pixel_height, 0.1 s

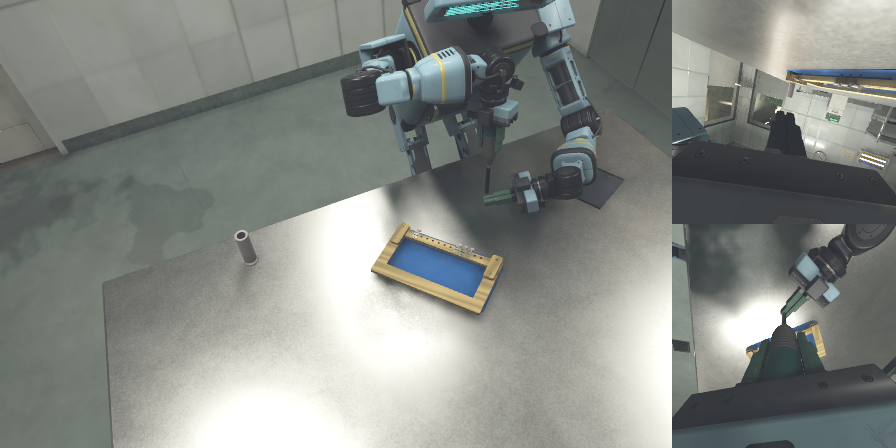R 282 925 1039, 1 99 -17, 77 -11 -63, 36. L 287 1101 1005, -97 23 2, -2 0 -100, 2. Base. Camera 1197, -9 75 66, 99 12 0

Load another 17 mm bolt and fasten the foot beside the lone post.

R488144270500500500464 L487200097500500500499 B500500500
